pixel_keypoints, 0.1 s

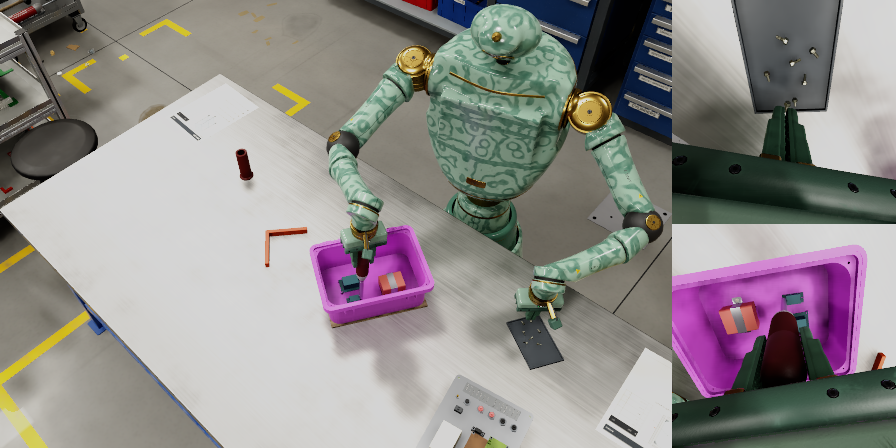R 70 96 1647, 1 65 76, -96 23 -19, 35. L 526 246 1680, 5 54 84, -100 1 5, 2. Base. Camera 1521, -6 -64 -76

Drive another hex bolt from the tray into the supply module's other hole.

R527511501533551501518557502 L701601495686630496691628497
